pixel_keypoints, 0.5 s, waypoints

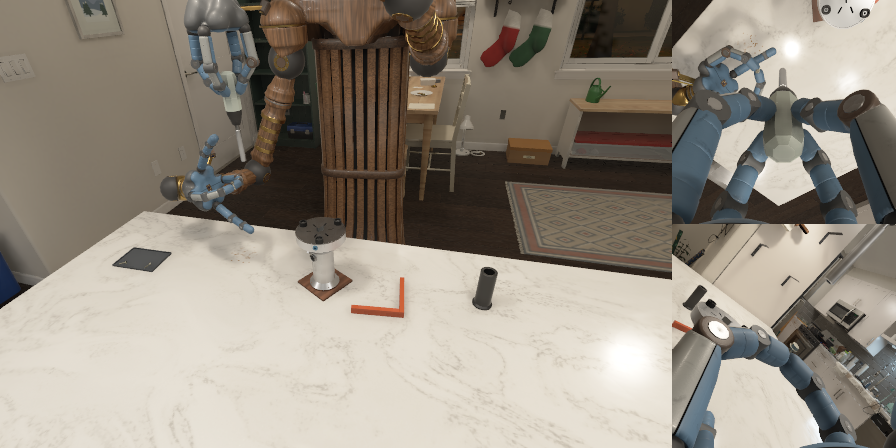R -270 -99 946, 82 4 -56, -51 48 -71, 0, tips 0 -8 162, 132 0 168, 0 8 163, -131 0 169. L -233 -301 779, 5 85 53, 98 6 -19, 27, tips 0 23 179, 24 0 178, 0 -24 178, -23 1 178. Base. Camera 1434, -5 -85 -53

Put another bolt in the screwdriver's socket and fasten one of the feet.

R383449478415446477410451477t500502499i500500500m500497498r500500500 L381199500400293501386293498t501477486i470501481m500534477r529500481 B500500500
